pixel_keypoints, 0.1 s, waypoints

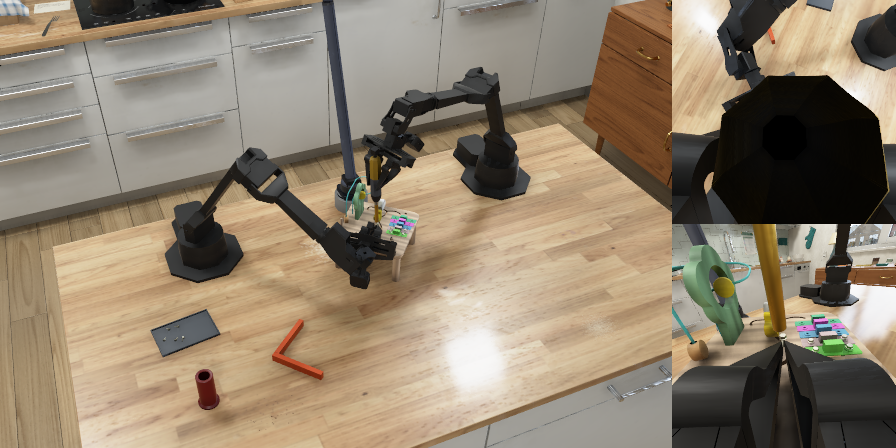R 107 15 1883, 32 -39 86, 94 22 -25, 2. L 98 -101 1786, -33 89 32, -67 -46 59, 28. Camera 1310, -1 -78 -63

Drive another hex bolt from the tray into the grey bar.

R526535500536506500542507501 L554373500532434499543444501
